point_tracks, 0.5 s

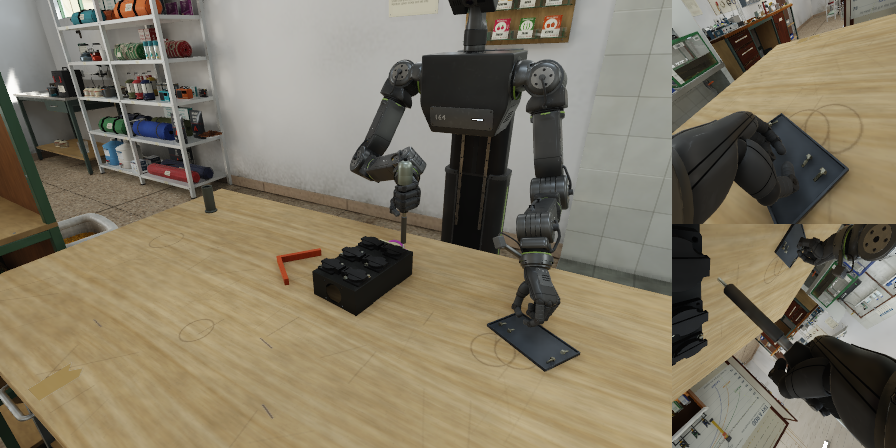R 123 -38 917, -77 39 -51, 64 45 -62, 0, tips 30 53 86, 17 30 59, 5 27 63, -7 23 59, -18 23 58. L 388 203 831, -29 89 35, -19 -41 89, 4, tips 14 -27 91, 15 -52 92, 5 -36 62, -8 -34 55, -18 -33 50. Base. Camera 577, -5 -91 -42
0: (422.3, 188.4, 0.978)
1: (385.2, 204.6, 0.924)
2: (391.5, 208.3, 0.911)
3: (0.030, 0.053, 0.086)
4: (0.017, 0.030, 0.059)
5: (0.005, 0.027, 0.063)
6: (-0.007, 0.023, 0.059)
7: (-0.018, 0.023, 0.058)
10: (547.6, 271.4, 0.789)
11: (517.1, 316.6, 0.841)
12: (524.1, 323.8, 0.820)
13: (0.014, -0.027, 0.091)
14: (0.015, -0.052, 0.092)
15: (0.005, -0.036, 0.062)
16: (-0.008, -0.034, 0.055)
17: (-0.018, -0.033, 0.050)
base: (0.000, 0.000, 0.000)

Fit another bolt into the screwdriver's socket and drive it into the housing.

0: (418.4, 202.2, 0.956)
1: (379.4, 211.9, 0.895)
2: (385.3, 216.8, 0.884)
3: (0.029, 0.055, 0.085)
4: (0.017, 0.037, 0.046)
5: (0.005, 0.039, 0.047)
6: (-0.010, 0.037, 0.045)
7: (-0.019, 0.035, 0.036)
10: (547.7, 271.4, 0.789)
11: (517.1, 316.6, 0.841)
12: (524.1, 323.8, 0.820)
13: (0.014, -0.028, 0.091)
15: (0.005, -0.037, 0.061)
17: (-0.017, -0.033, 0.049)
